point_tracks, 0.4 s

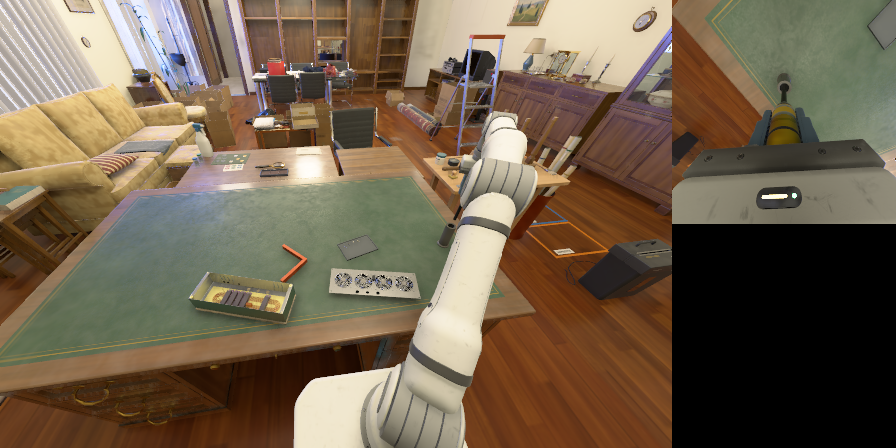R 466 -115 792, -1 75 66, -93 -24 26, 33. Base. Camera 709, 0 -75 -66
0: (481.9, 158.8, 0.713)
1: (475.0, 192.1, 0.785)
2: (458.8, 189.1, 0.799)
base: (0.000, 0.000, 0.000)

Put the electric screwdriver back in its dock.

0: (478.6, 166.3, 0.729)
1: (467.0, 197.2, 0.807)
2: (461.0, 196.0, 0.812)
